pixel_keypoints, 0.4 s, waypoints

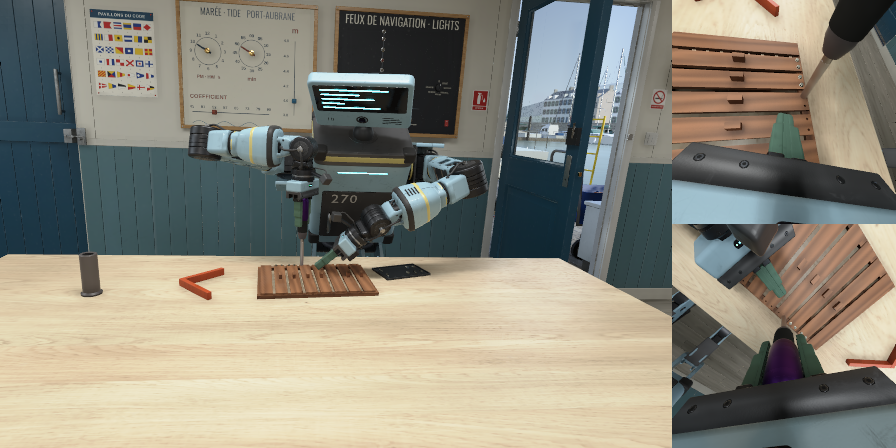R -98 -8 1244, -4 97 24, -41 20 -89, 34. L -47 117 1243, -77 61 20, 8 -22 97, 0. Base. Camera 1194, 4 -97 -23

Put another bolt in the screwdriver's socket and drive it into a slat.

R467428497467489485464491510 L515522500483557503482561497
